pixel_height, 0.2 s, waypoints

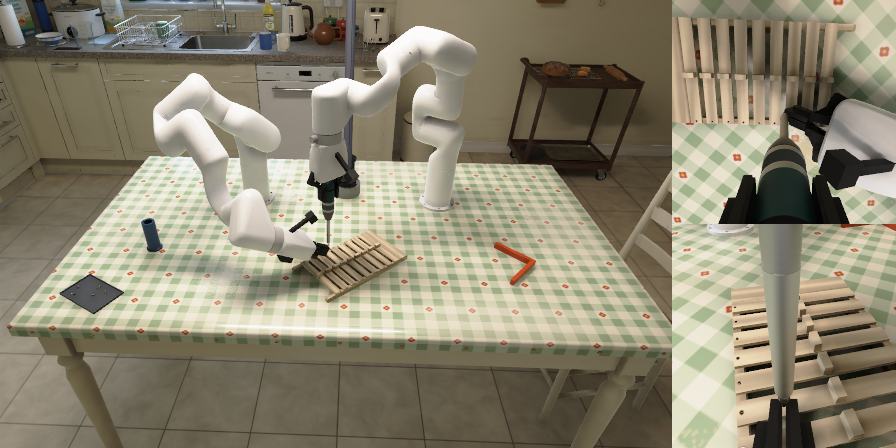R -42 828 1071, 78 50 38, 44 0 -90, 2. L -18 637 1084, 1 100 -1, -76 0 -65, 34. Camera 891, 0 57 82, 100 -1 0

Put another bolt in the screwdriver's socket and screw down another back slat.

R319248064499501501498 L327191251500500500466
